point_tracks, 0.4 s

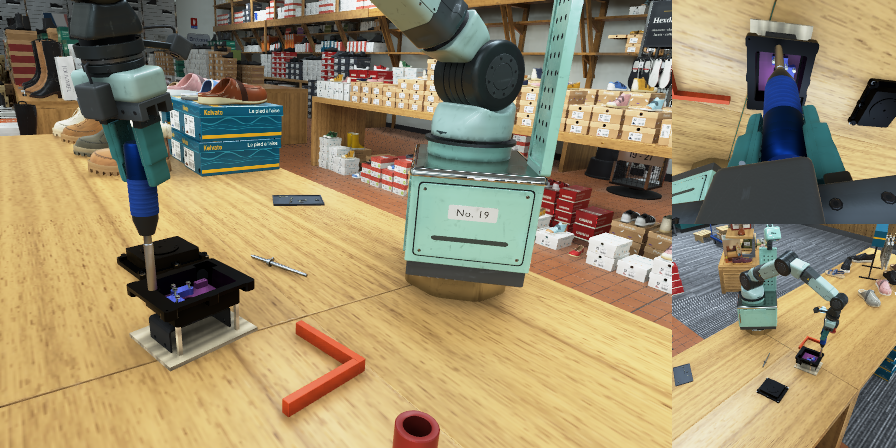R -236 -65 575, 5 87 49, -90 -17 39, 34. Camera 389, 4 -95 -32
0: (115.2, 69.8, 0.516)
1: (159.8, 173.1, 0.565)
2: (127.2, 167.7, 0.586)

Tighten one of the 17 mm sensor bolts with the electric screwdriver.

0: (114.9, 76.3, 0.523)
1: (155.8, 177.1, 0.574)
2: (129.3, 172.6, 0.591)
